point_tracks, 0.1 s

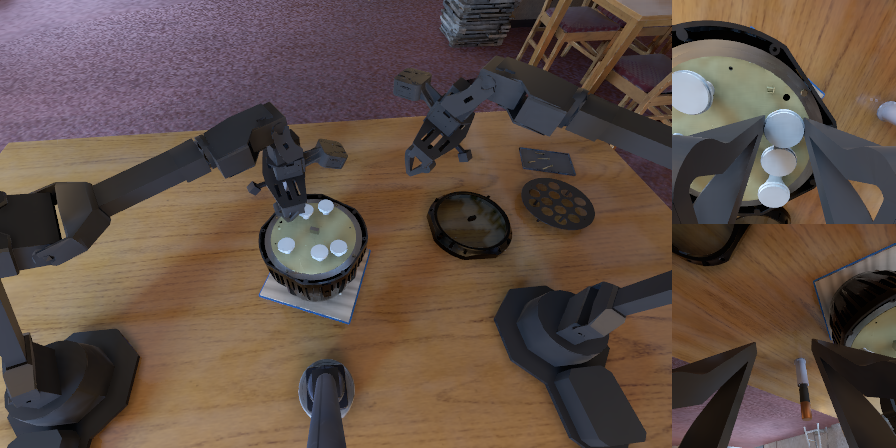R 152 -115 586, -26 38 89, -63 63 -45, 45. L -93 -25 606, 0 59 81, -33 -76 56, 31. Head -6 54. Camera 659, 0 -59 -81
0: (453.5, 119.8, 0.479)
1: (423.8, 153.2, 0.600)
2: (406.3, 171.8, 0.571)
10: (279.1, 164.8, 0.509)
11: (284.6, 200.9, 0.620)
12: (291.1, 220.1, 0.592)
head: (-0.104, 0.942)

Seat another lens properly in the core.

0: (453.4, 119.8, 0.479)
1: (423.8, 153.2, 0.600)
2: (406.3, 171.8, 0.571)
10: (278.9, 162.0, 0.505)
11: (284.8, 199.1, 0.615)
12: (291.1, 217.7, 0.588)
